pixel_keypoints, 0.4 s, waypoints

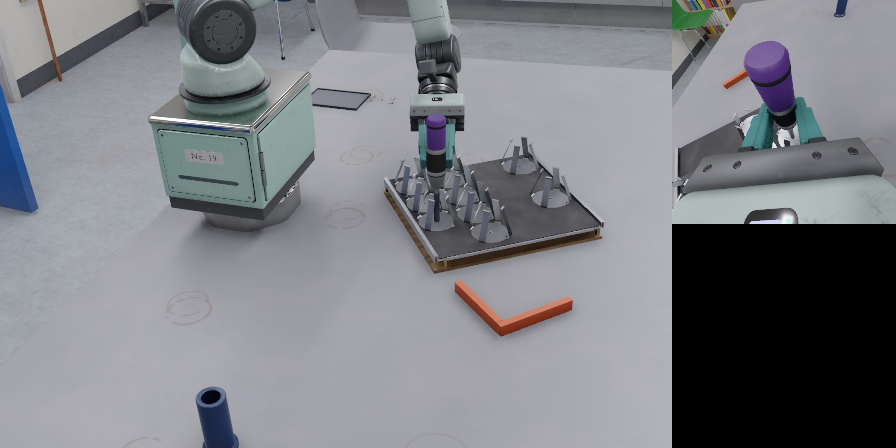R 173 -112 1416, -7 88 -47, -99 -1 14, 33. Camera 812, -7 -85 -52

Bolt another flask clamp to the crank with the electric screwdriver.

R600319501604403502592404499
